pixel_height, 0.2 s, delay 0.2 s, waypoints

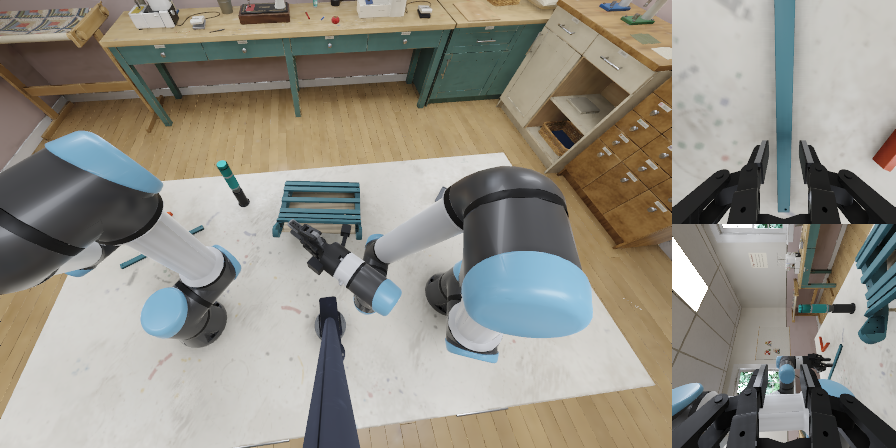R -101 545 292, -78 0 62, 0 100 0, 36. L -652 797 398, -1 100 0, -55 0 83, 34. Camera 847, 0 87 50, 100 0 0

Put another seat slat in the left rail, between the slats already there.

R297230302499500499500 L165238038500500500501
